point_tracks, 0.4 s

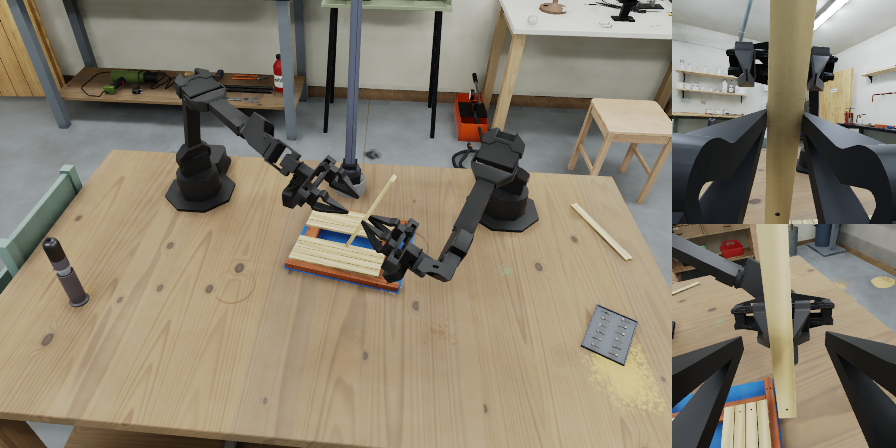R 28 -46 1131, 82 57 -1, -43 61 -67, 56. L 70 -4 1146, -83 -56 4, 43 -60 67, 21. Camera 1005, 0 -75 -66
0: (303.2, 171.2, 1.131)
1: (354.5, 192.5, 1.156)
2: (340.4, 212.3, 1.105)
10: (411.0, 251.1, 1.142)
11: (369.9, 215.7, 1.159)
12: (362.8, 226.6, 1.132)

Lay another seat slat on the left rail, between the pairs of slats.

0: (304.4, 171.6, 1.131)
1: (355.8, 193.0, 1.155)
2: (341.8, 212.6, 1.104)
10: (410.3, 253.1, 1.143)
11: (369.3, 217.7, 1.157)
12: (363.0, 227.5, 1.132)
